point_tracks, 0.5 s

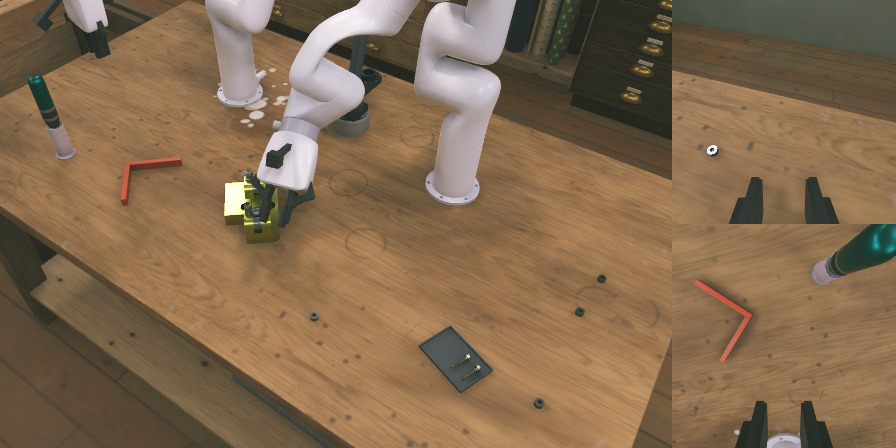R -518 -392 1283, -1 69 72, -68 -54 51, 23. L -115 -23 1131, -27 96 -9, -95 -25 19, 30. Camera 947, 1 -69 -72
0: (78.9, -12.0, 1.196)
1: (100.7, 46.0, 1.272)
2: (91.2, 38.4, 1.294)
10: (292.0, 151.4, 1.142)
11: (262.5, 207.8, 1.135)
12: (286.7, 214.2, 1.126)

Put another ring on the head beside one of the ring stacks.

10: (310.0, 188.2, 1.058)
11: (284.9, 252.0, 1.059)
12: (312.0, 256.9, 1.054)
